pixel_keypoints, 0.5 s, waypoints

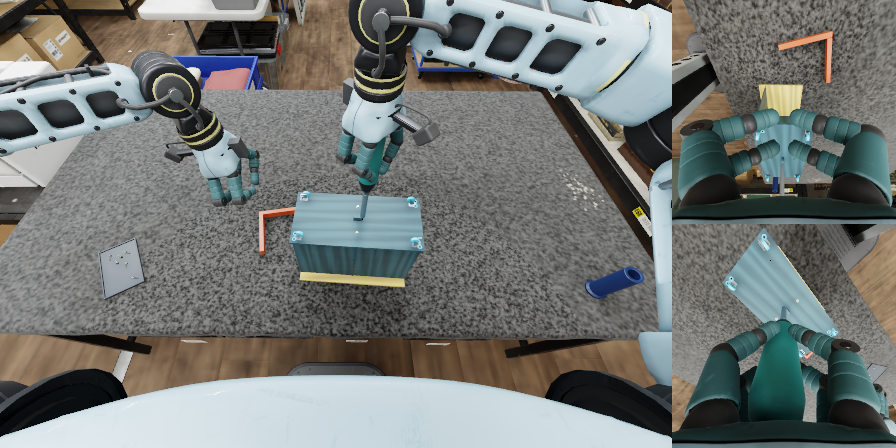R 52 -97 440, 1 51 86, -71 61 -35, 7, tips 22 -11 128, 19 12 129, -19 4 126, -19 -8 127. L -172 -63 528, 21 53 82, 7 -85 53, 8, tips 19 12 109, 19 -12 109, -19 -12 110, -19 12 110. Base. Head 0 58. Camera 1435, 0 -53 -85

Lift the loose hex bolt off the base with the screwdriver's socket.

R539312498535405496526415502t496519490i500468478m500476483r500527482 L377381500t500500500i500501500m500500500r500500500 B500500500
